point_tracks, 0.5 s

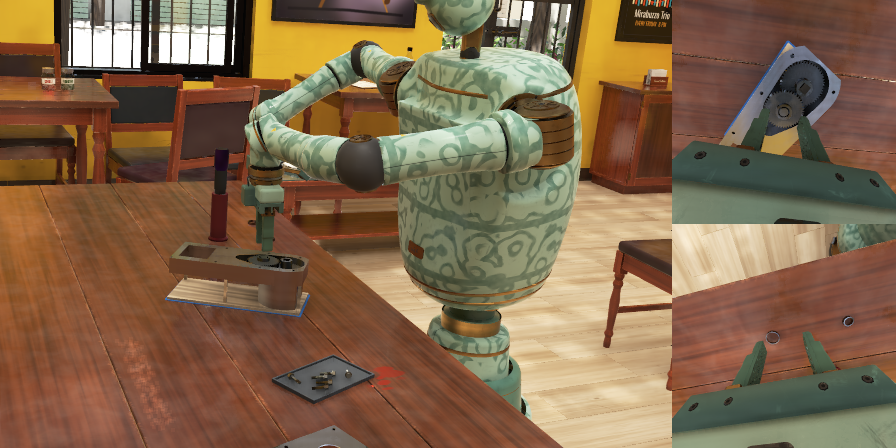R -185 -64 2223, -8 96 28, 40 29 -87, 52. L -142 34 1726, -5 95 30, 30 30 -91, 40. Base. Camera 1423, 8 -95 -29
0: (264.8, 151.8, 2.188)
1: (257.5, 194.3, 2.254)
2: (266.9, 201.8, 2.192)
10: (264.8, 181.2, 1.691)
11: (266.7, 244.9, 1.699)
12: (260.0, 235.4, 1.754)
base: (0.000, 0.000, 0.000)

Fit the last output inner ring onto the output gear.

0: (255.9, 161.8, 2.214)
1: (248.7, 203.4, 2.280)
2: (257.7, 211.3, 2.218)
10: (264.9, 181.3, 1.691)
11: (266.7, 245.0, 1.699)
12: (260.0, 235.4, 1.754)
